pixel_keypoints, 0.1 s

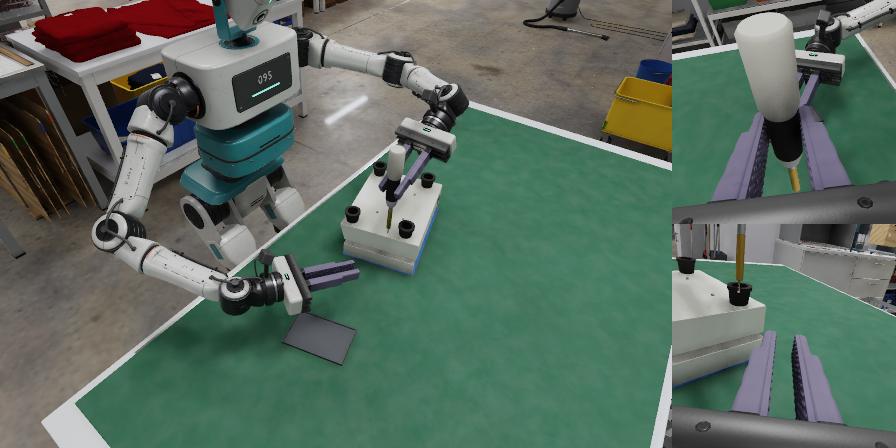R 34 104 924, 92 -16 37, 38 63 -67, 17. L 122 -77 902, -57 80 -19, -77 -43 47, 29. Base. Camera 840, 0 -73 -68

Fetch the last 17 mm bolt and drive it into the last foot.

R457585495505561494510578494 L582368533547423531553428546 B500500500
